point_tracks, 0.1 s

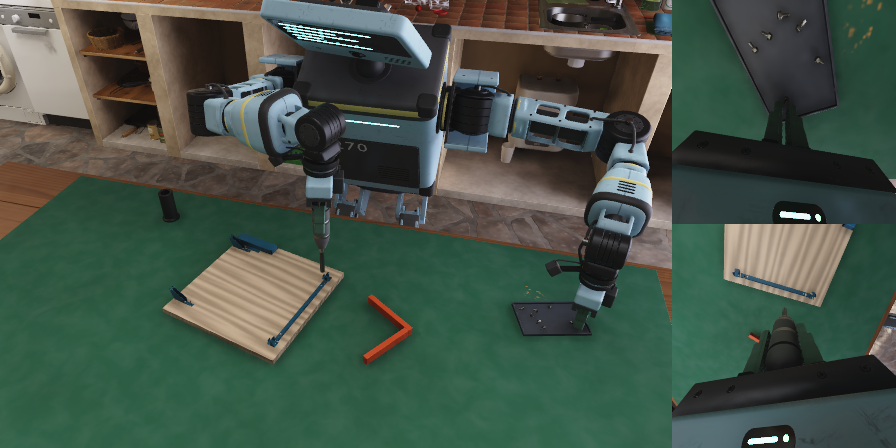R -32 -6 1059, -2 79 61, 2 -61 79, 35. L 531 213 1148, 2 80 60, 54 -52 67, 6. Base. Camera 889, -1 -80 -60
0: (319.2, 169.0, 0.985)
1: (318.3, 228.5, 1.037)
2: (319.4, 211.9, 1.080)
10: (594.0, 280.2, 1.076)
11: (580.1, 316.7, 1.157)
12: (577.3, 324.4, 1.140)
base: (0.000, 0.000, 0.000)

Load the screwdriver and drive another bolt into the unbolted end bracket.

0: (319.3, 168.3, 0.985)
1: (318.4, 226.3, 1.040)
2: (319.3, 212.7, 1.076)
10: (594.3, 280.8, 1.078)
11: (580.4, 317.0, 1.159)
12: (577.4, 325.2, 1.140)
